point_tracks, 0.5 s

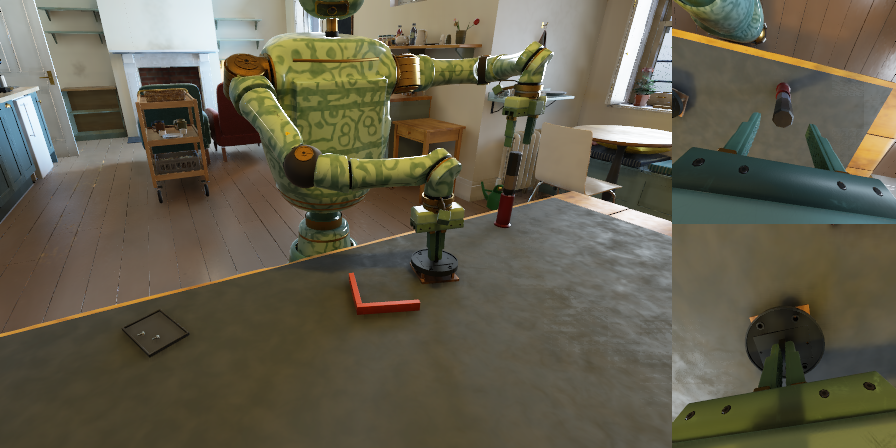R 236 72 904, 6 91 41, -99 12 -10, 7. L 514 -234 1069, 1 91 42, 90 -19 40, 64. Base. Camera 1252, -1 -91 -41
0: (436.3, 206.6, 0.854)
1: (439.3, 252.5, 0.905)
2: (428.6, 253.9, 0.902)
10: (525.5, 95.6, 1.019)
11: (527.2, 138.7, 1.086)
12: (506.3, 141.8, 1.053)
base: (0.000, 0.000, 0.000)

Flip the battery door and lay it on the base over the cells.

0: (437.5, 207.5, 0.854)
1: (437.3, 253.7, 0.905)
2: (429.2, 254.5, 0.903)
